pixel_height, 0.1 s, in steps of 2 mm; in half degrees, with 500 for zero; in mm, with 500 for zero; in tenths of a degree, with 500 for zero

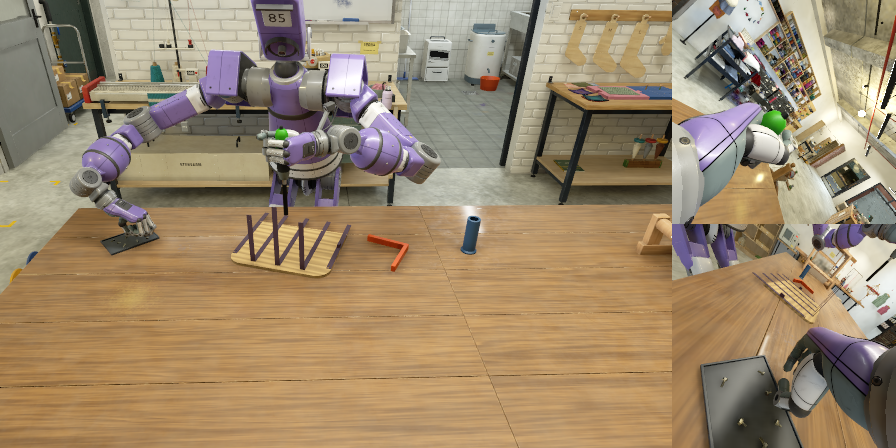R -582 762 1208, 8 100 -1, 99 -8 -9, 5, tips 17 32 106, 18 62 108, 7 43 75, -10 40 66. L -178 379 1015, -100 -2 9, 9 2 100, 0, tips 35 -64 103, 20 -38 68, 5 -37 67, -9 -34 61. Base. Camera 1547, 1 50 86, 100 -2 0

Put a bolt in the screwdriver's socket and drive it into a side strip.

R141237392500499499500t500500500i500500500m500500500r500500500 L254141584500500499500t499498499i501490490m501492493r500491491 B500500500
